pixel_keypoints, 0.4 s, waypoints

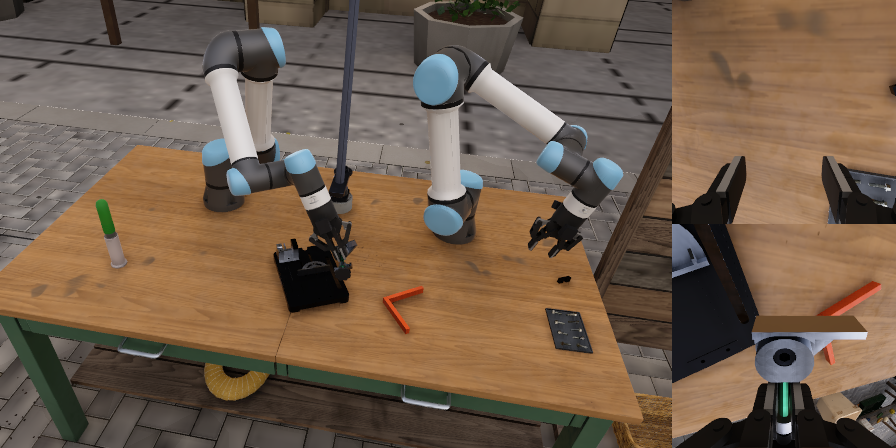R 9 78 1387, 38 88 29, 92 -34 -19, 9. L 594 67 1427, -32 72 62, 94 34 9, 58. Camera 1048, 3 -80 -60

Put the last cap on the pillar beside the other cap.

R482505512483565515490563521 L739500539734548538711548533
